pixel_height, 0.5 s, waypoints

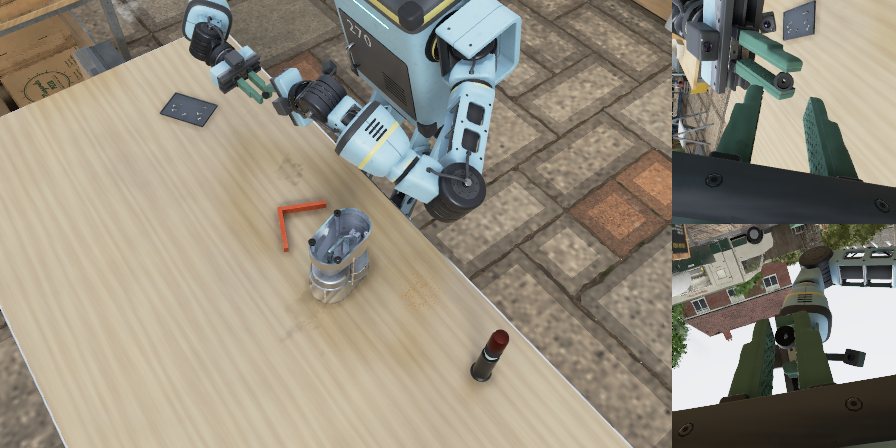R -163 964 999, 68 12 -72, 73 -7 68, 16. L -131 930 959, -53 57 63, 43 82 -38, 32. Base. Camera 1327, 0 83 56, 100 0 0

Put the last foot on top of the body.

R262094363500500500484 L267094376497496503500 B500500500
